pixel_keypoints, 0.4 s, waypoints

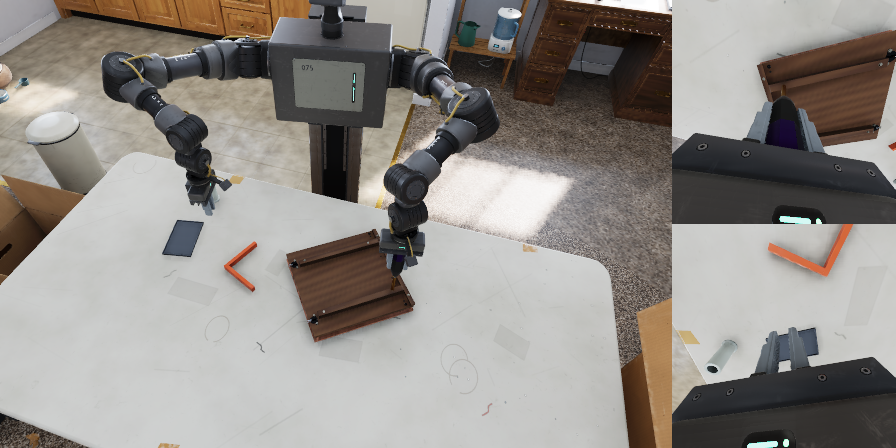R -388 -46 1343, -1 64 77, -12 76 -64, 14. L 167 109 1186, -1 64 77, -99 -9 7, 33. Base. Camera 1166, 1 -65 -76

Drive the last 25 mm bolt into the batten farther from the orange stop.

R365435500376470500372482500 L566518504556559502564561504 B500500500
